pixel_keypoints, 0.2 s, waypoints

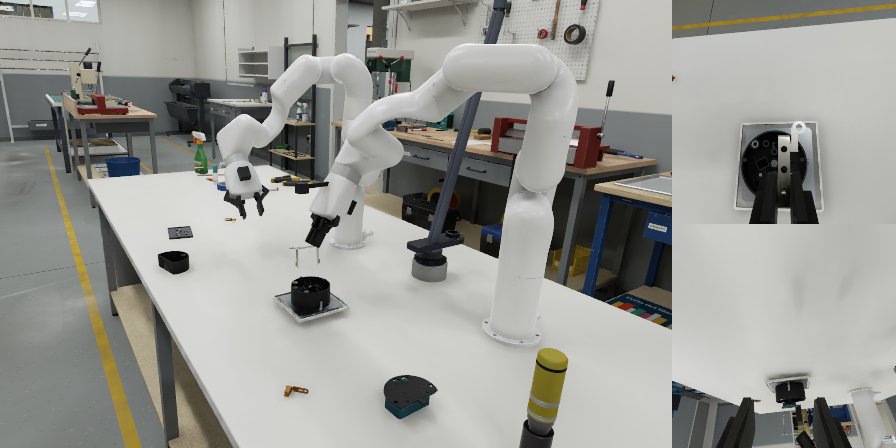R -256 -45 1410, 34 89 -32, 90 -19 40, 44. L -47 28 1121, -43 90 -9, -53 -18 83, 9. Camera 1305, 3 -95 -30

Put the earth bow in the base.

R400424526404477539416474531 L501463502480530494484532500
